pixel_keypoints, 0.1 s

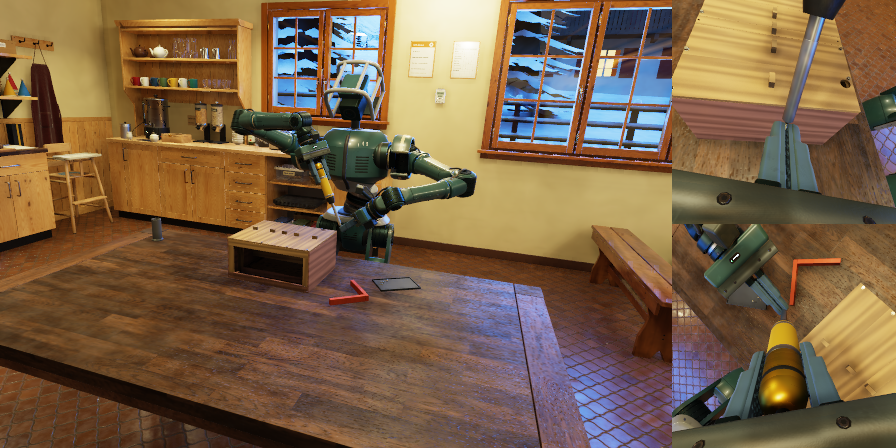R -46 -156 1473, 35 93 4, -78 32 -54, 31. L 29 13 1473, -73 44 52, 48 -21 85, 1. Base. Camera 1369, 5 -96 -27

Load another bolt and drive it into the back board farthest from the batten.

R473381500487429494483431506 L534480500508504497507505503 B500500500
